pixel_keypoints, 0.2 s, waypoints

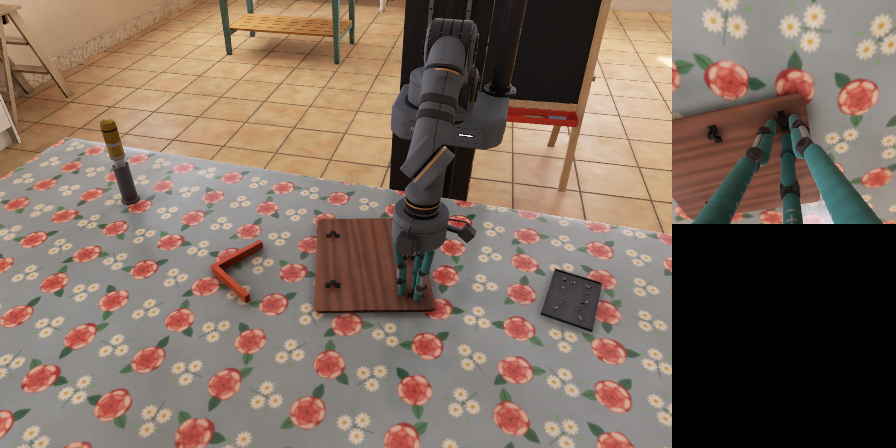R 154 132 1046, 0 80 60, 51 52 -69, 24. Base. Camera 766, -1 -80 -60

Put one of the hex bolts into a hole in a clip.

R580523496568582497581602496 B500500500
